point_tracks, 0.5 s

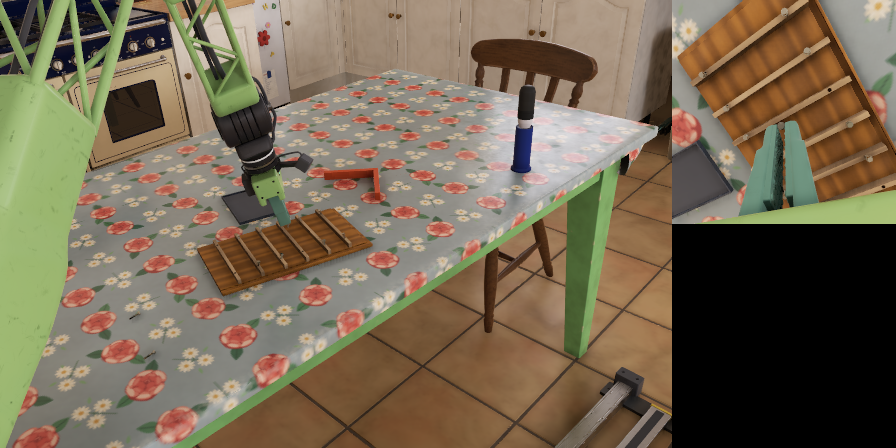R -99 -1 1178, 27 77 57, 16 55 -82, 6. Base. Camera 633, -7 -86 -50
0: (264.5, 172.8, 1.109)
1: (284.5, 219.1, 1.189)
2: (285.7, 226.2, 1.168)
base: (0.000, 0.000, 0.000)

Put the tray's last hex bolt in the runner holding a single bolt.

0: (262.4, 186.7, 1.080)
1: (293.7, 228.9, 1.157)
2: (294.8, 234.9, 1.141)
